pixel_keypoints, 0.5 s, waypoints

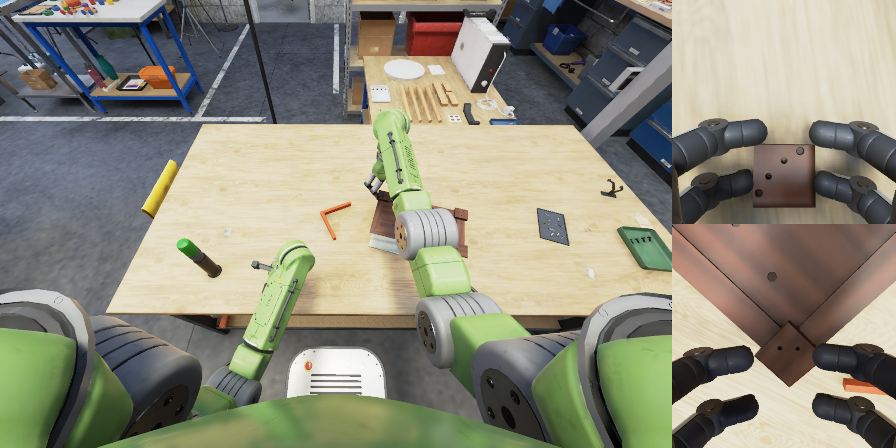R 171 -118 813, 11 53 84, -88 44 -16, 34, tips 18 -25 130, 18 25 130, -18 26 130, -18 -25 130. L -210 194 782, -44 43 79, 16 -83 54, 24, tips 18 22 131, 18 -18 131, -18 -27 130, -18 28 130. Base. Camera 769, 0 -55 -84

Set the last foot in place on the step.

R550410500555442501540454499t500500500i500500500m500499500r500501500 L446571501438579496436592505t500495500i500509500m500500501r500500501 B500500500
